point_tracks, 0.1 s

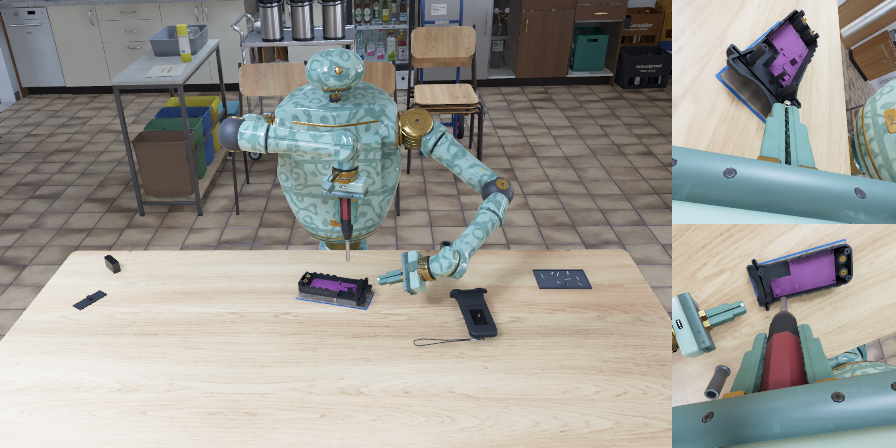R 29 -16 1729, 4 87 50, -95 -13 29, 30. L 132 158 1803, -85 26 47, -2 -89 46, 2. Base. Camera 1078, -4 -87 -48
0: (344.5, 177.3, 1.669)
1: (354.6, 218.4, 1.721)
2: (337.1, 216.1, 1.736)
10: (420.5, 269.6, 1.747)
11: (381.7, 275.5, 1.808)
12: (382.1, 282.7, 1.798)
base: (0.000, 0.000, 0.000)

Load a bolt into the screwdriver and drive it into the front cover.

0: (363.4, 179.3, 1.661)
1: (368.0, 219.8, 1.718)
2: (360.9, 218.9, 1.724)
10: (422.3, 273.4, 1.752)
11: (382.2, 275.3, 1.808)
12: (381.1, 281.0, 1.795)
